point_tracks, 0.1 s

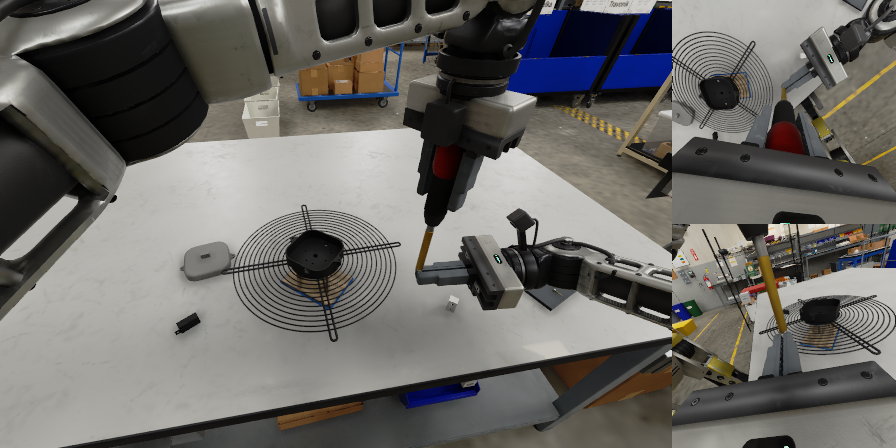R 138 80 458, -99 9 6, -1 -64 77, 2. L 129 -40 361, 0 76 65, 64 50 -59, 35. Base. Head 0 40. Camera 1242, 0 -77 -64
0: (502.0, 268.0, 0.450)
1: (424.8, 279.6, 0.449)
2: (421.5, 268.8, 0.466)
10: (468.1, 87.7, 0.283)
11: (459.4, 200.8, 0.345)
12: (421.8, 181.7, 0.377)
base: (0.000, 0.000, 0.000)
head: (0.000, 0.697)

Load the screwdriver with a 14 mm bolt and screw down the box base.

0: (501.4, 266.9, 0.450)
1: (424.2, 277.9, 0.449)
2: (421.1, 267.9, 0.465)
10: (468.1, 87.9, 0.283)
11: (455.6, 199.2, 0.347)
12: (424.9, 183.6, 0.373)
head: (-0.002, 0.697)
